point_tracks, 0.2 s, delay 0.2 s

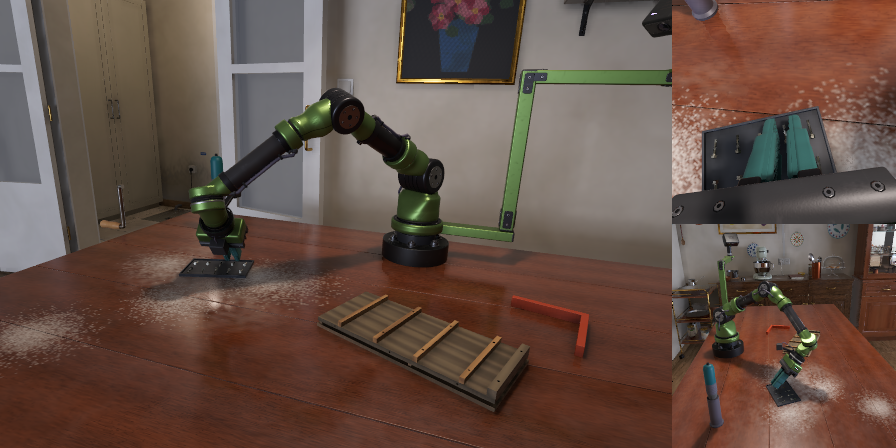R -243 69 957, 1 53 85, 100 5 -4, 13. Camera 371, 3 -96 -27
0: (219.0, 225.8, 0.855)
1: (224.7, 252.1, 0.958)
2: (238.5, 252.8, 0.956)

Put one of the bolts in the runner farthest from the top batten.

0: (218.8, 230.4, 0.858)
1: (224.6, 256.1, 0.960)
2: (238.3, 256.8, 0.959)
